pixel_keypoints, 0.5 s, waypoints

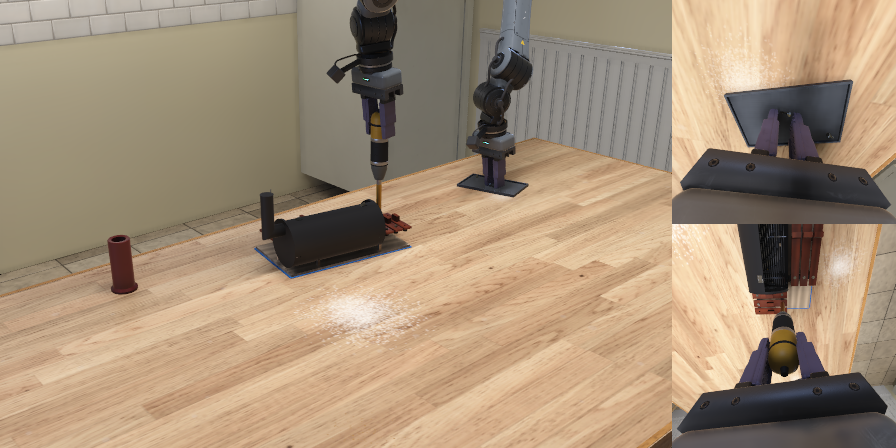R 88 -187 1551, 10 89 44, -64 -28 71, 35. L 386 -105 1915, 12 89 44, -62 -28 73, 19. Base. Camera 647, -1 -93 -38

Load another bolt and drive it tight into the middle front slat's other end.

R538271501547361509540357492 L655365500 B500500500
